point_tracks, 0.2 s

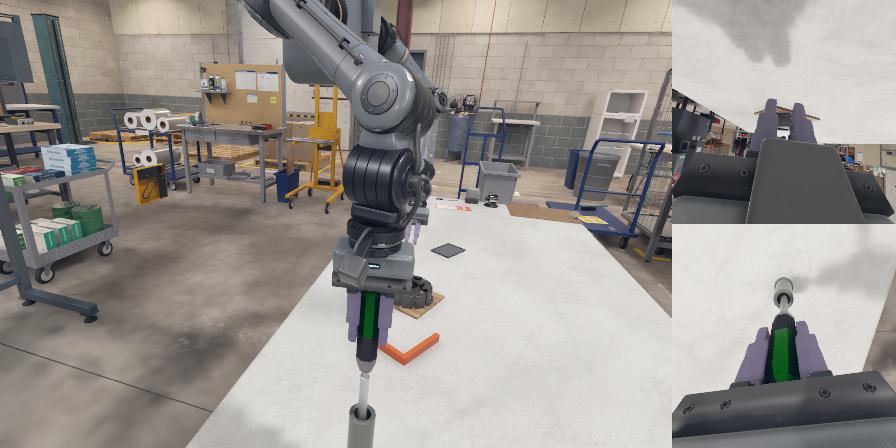R 43 141 487, -3 94 35, -99 -9 15, 28. L 265 56 1298, -24 90 -37, 95 14 -28, 18. Base. Camera 549, 4 -94 -34
0: (373.7, 246.5, 0.446)
1: (385.7, 331.6, 0.484)
2: (349.4, 326.9, 0.491)
10: (415.3, 208.9, 1.343)
11: (415.3, 239.7, 1.293)
12: (404.6, 238.1, 1.303)
base: (0.000, 0.000, 0.000)

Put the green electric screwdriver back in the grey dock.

0: (372.8, 256.9, 0.450)
1: (374.3, 339.0, 0.491)
2: (359.2, 337.0, 0.493)
10: (415.3, 209.0, 1.343)
11: (415.4, 239.7, 1.292)
12: (404.6, 238.1, 1.303)
